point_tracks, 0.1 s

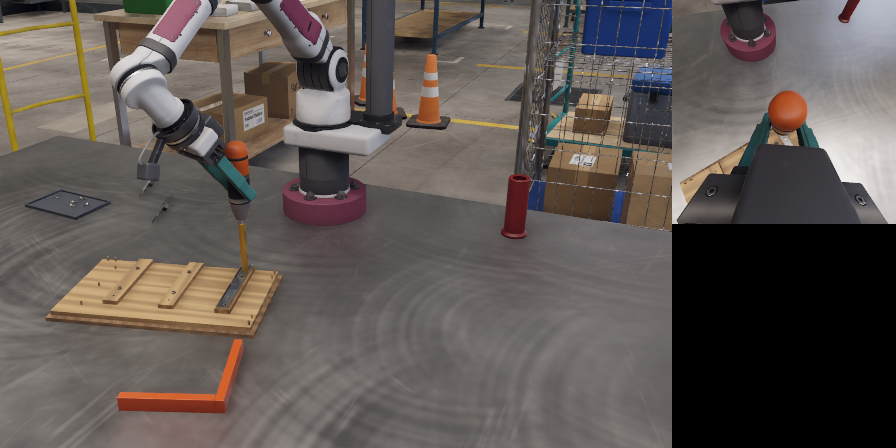R -151 -54 1080, 44 54 72, 71 28 -65, 34. Camera 1318, -1 -91 -41
0: (192.9, 139.8, 0.994)
1: (227.5, 183.9, 1.098)
2: (249.1, 192.6, 1.062)

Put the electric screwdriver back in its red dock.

0: (193.3, 141.1, 0.996)
1: (229.5, 186.2, 1.096)
2: (247.2, 193.2, 1.067)
